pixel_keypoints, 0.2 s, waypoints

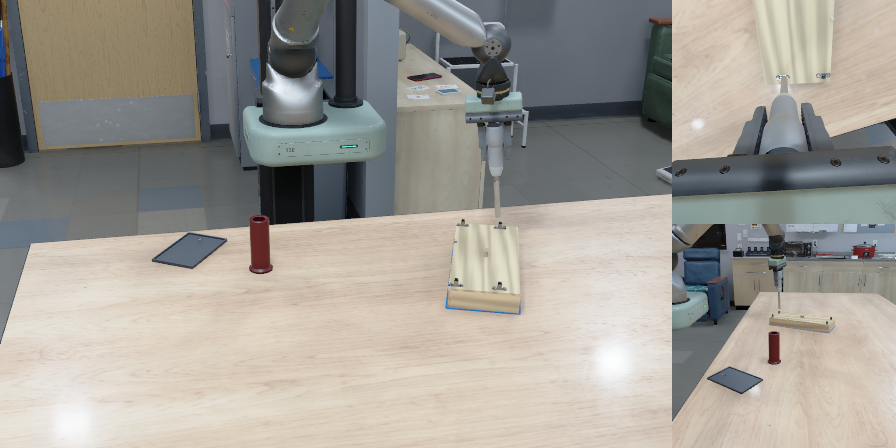R 325 -144 1769, 11 92 38, -98 3 20, 35. Base. Camera 771, 0 -92 -39

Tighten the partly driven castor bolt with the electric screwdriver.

R676309494681396497659394494
